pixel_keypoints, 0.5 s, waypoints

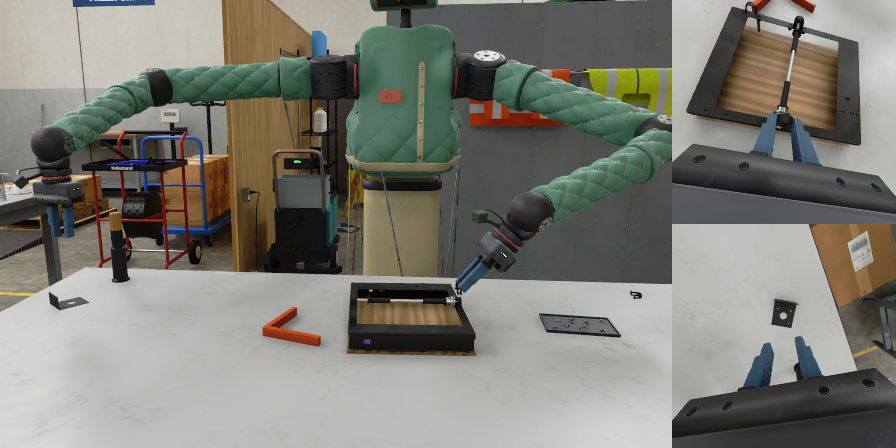R -658 19 1309, 1 98 22, -93 -7 35, 31. L 279 130 1189, -64 74 20, 5 -21 98, 21. Camera 475, 0 -98 -21

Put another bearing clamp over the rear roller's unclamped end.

R222436500 L664539502625597493626601510
